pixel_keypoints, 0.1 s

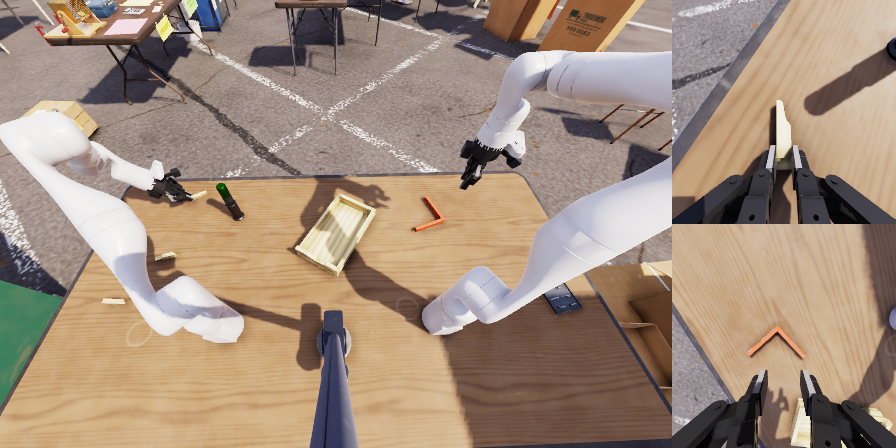R 408 -141 748, 0 54 84, -36 78 -51, 36. L -628 -119 1009, 43 27 86, 47 74 -47, 15. Camera 1573, 0 -54 -84

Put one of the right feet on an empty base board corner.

L320438497351458501350453494
